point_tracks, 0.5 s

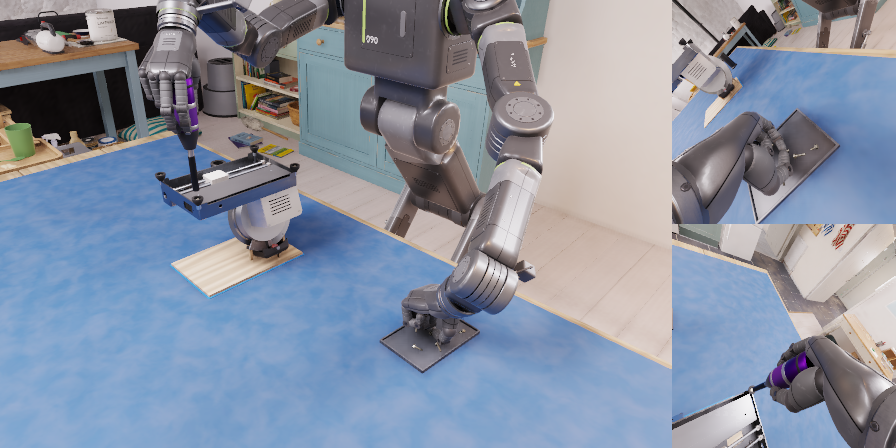R -238 -164 870, 1 88 47, -8 47 -88, 28, tips 17 27 124, 24 70 125, 6 70 125, -10 43 56, -22 42 51. L 164 194 934, -2 86 52, 46 47 -76, 0, tips 18 -41 105, 19 -54 107, 7 -44 66, -10 -42 59, -22 -41 54. Base. Camera 621, 0 -87 -49
0: (174.2, 42.1, 0.814)
1: (190.5, 115.8, 0.892)
2: (180.6, 125.0, 0.849)
3: (0.017, 0.027, 0.124)
4: (0.024, 0.070, 0.125)
5: (0.006, 0.070, 0.125)
6: (-0.010, 0.043, 0.056)
7: (-0.022, 0.042, 0.051)
10: (439.0, 280.2, 0.872)
11: (434.4, 340.0, 0.926)
12: (427.5, 332.7, 0.941)
13: (0.018, -0.041, 0.105)
14: (0.019, -0.054, 0.107)
15: (0.007, -0.044, 0.066)
16: (-0.010, -0.042, 0.059)
17: (-0.022, -0.041, 0.054)
base: (0.000, 0.000, 0.000)

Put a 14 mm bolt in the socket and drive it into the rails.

0: (174.1, 41.4, 0.813)
1: (189.0, 116.6, 0.884)
2: (182.1, 122.9, 0.855)
3: (0.019, 0.060, 0.111)
4: (0.021, 0.054, 0.120)
5: (0.006, 0.055, 0.119)
6: (-0.011, 0.043, 0.056)
7: (-0.021, 0.042, 0.051)
10: (440.2, 271.0, 0.863)
11: (435.5, 332.0, 0.917)
12: (428.5, 324.8, 0.933)
13: (0.018, -0.043, 0.105)
14: (0.019, -0.052, 0.106)
16: (-0.010, -0.042, 0.058)
17: (-0.022, -0.041, 0.053)
